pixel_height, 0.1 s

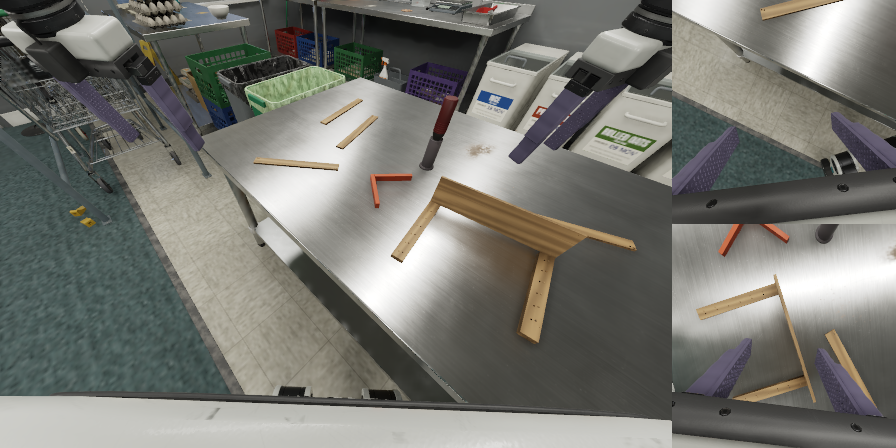R 365 227 363, -5 99 11, 90 0 43, 88. L -316 215 378, 4 98 20, 98 0 -21, 128. Base. Head 2 51. Camera 474, 0 78 63, 100 0 0

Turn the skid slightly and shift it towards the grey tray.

R533162210494474495460 L161136259 B500500500
